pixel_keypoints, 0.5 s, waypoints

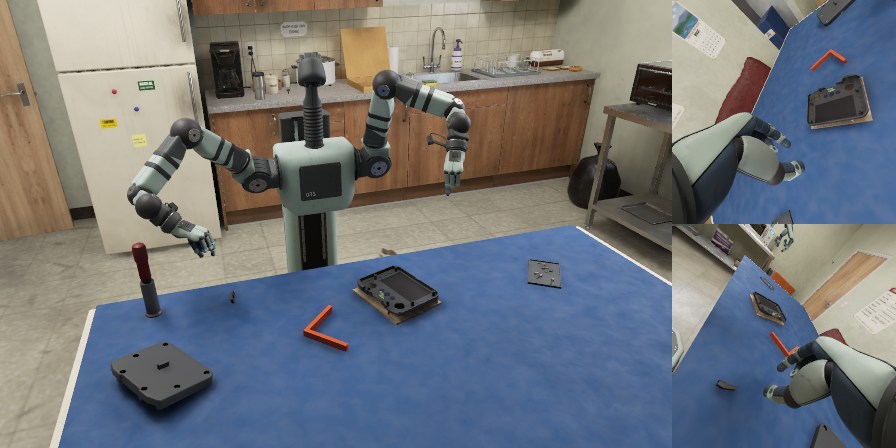R -367 83 1396, 25 83 49, 94 -10 -32, 14, tips 12 21 105, 13 57 106, 6 37 63, -8 34 56. L 340 -104 1491, 3 89 45, 25 -44 86, 13, tips 13 -21 104, 13 -58 105, 6 -37 62, -8 -34 55. Base. Camera 1615, -3 -90 -44

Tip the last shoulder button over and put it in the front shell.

R371540545380592540392589541t500500500i499500500m500500499r500500500 L614391500611443502610452497t500500500i500500500m500500500r500500500 B500500500
